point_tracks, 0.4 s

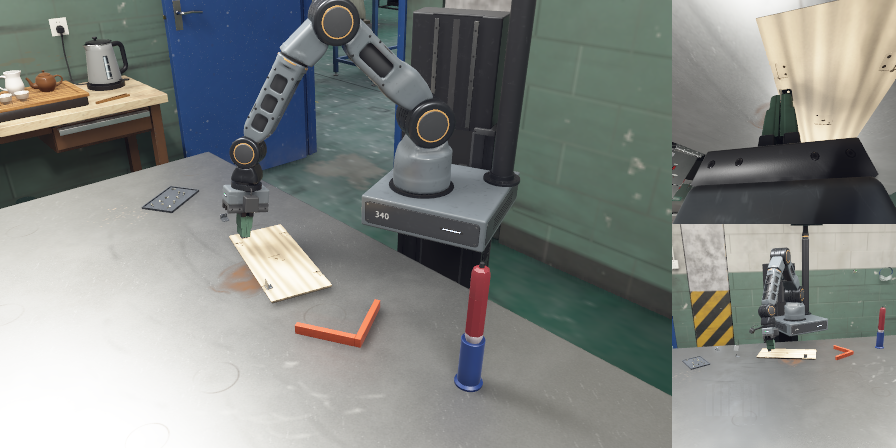R -216 14 1387, -10 95 31, 89 -5 45, 0. Base. Camera 1477, -2 -88 -47
0: (245.8, 179.3, 1.350)
1: (238.7, 229.2, 1.382)
2: (246.9, 228.7, 1.391)
base: (0.000, 0.000, 0.000)

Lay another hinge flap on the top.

0: (242.9, 187.2, 1.366)
1: (235.5, 236.2, 1.399)
2: (243.7, 235.8, 1.408)
